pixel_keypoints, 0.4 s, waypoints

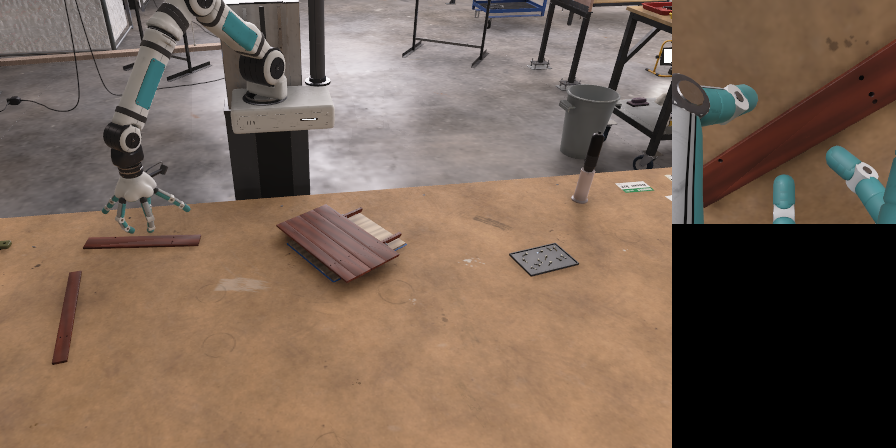R -527 -8 1457, 1 83 56, 4 56 -83, 69, tips 0 -43 147, 112 -37 129, 25 34 146, -25 34 146, -113 -37 129. Base. Camera 864, 0 -83 -56

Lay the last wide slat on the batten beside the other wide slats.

R296463497311503500301534495t500500499i501500500m500500500r500500500l500500500 B500500500
